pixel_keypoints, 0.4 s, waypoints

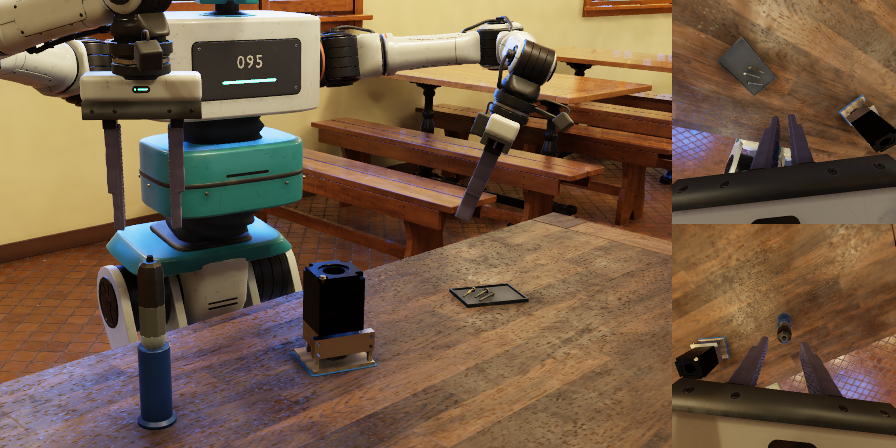R -218 -8 1016, -2 96 29, -99 3 -16, 52. L 212 -20 1432, -37 90 24, -21 17 -96, 14. Base. Camera 1311, 2 -96 -29

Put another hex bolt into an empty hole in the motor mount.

R308336500 L655417525645524533637513531 B500500500
